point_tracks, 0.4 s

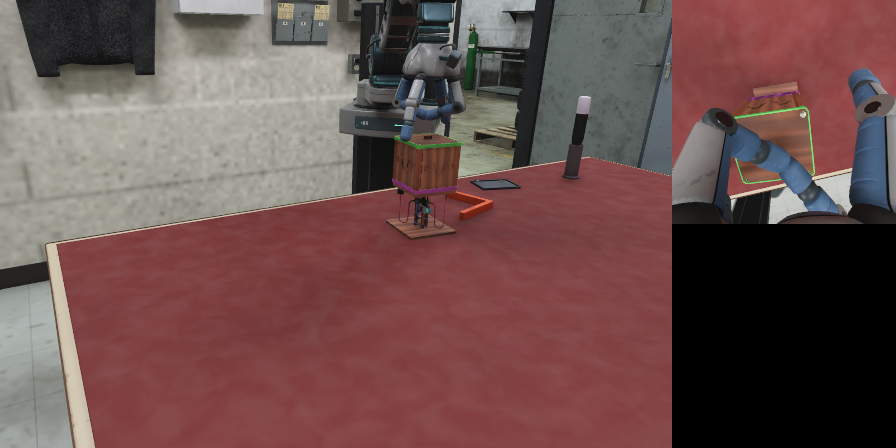R 181 -195 1034, -2 94 35, -85 -20 48, 0, tips 0 -6 126, 98 0 156, 0 7 126, -109 0 150. Base. Camera 1169, 2 -93 -36
0: (430.3, 63.2, 0.991)
1: (430.0, 126.2, 1.029)
2: (420.6, 125.2, 1.039)
3: (0.000, -0.006, 0.126)
4: (0.098, 0.000, 0.156)
5: (0.000, 0.007, 0.126)
6: (-0.109, 0.000, 0.150)
base: (0.000, 0.000, 0.000)

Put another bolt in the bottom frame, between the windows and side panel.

0: (431.2, 59.2, 0.994)
1: (431.5, 121.9, 1.036)
2: (421.4, 121.6, 1.037)
3: (0.000, -0.005, 0.125)
4: (0.097, 0.000, 0.156)
5: (0.000, 0.004, 0.124)
6: (-0.109, 0.000, 0.151)
